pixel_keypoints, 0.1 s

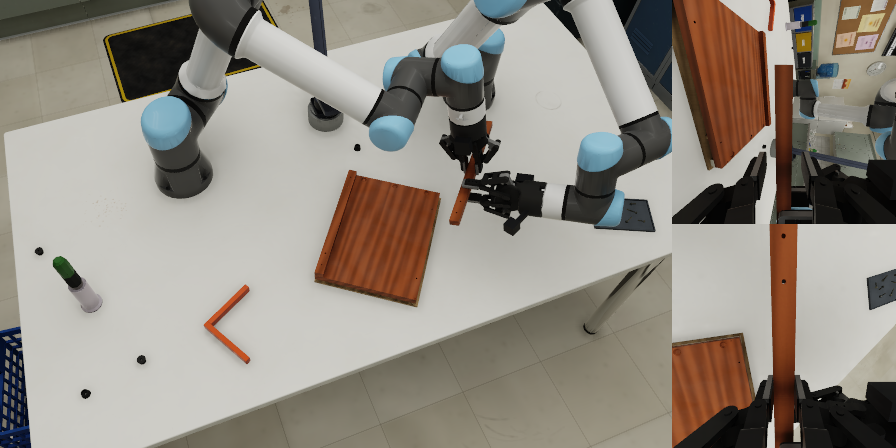R 305 -135 1322, 24 62 75, 90 16 -41, 20. L 305 -73 1298, -90 -15 41, -24 -61 -76, 38. Camera 1228, 0 -55 -83

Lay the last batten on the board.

R630350500629408497638410503 L692460500635436498637463502
